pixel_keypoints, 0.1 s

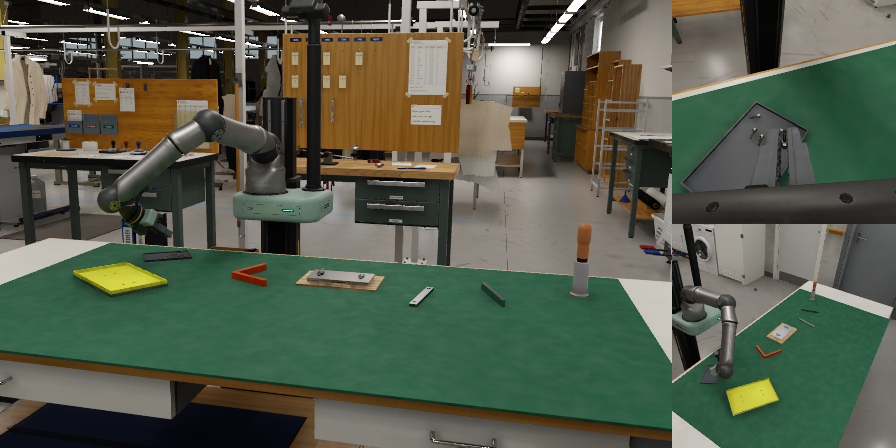R -535 29 2097, 55 44 71, 80 -4 -60, 6. Base. Camera 532, 1 -98 -20

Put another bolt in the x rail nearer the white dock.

R313479494339510491344508494
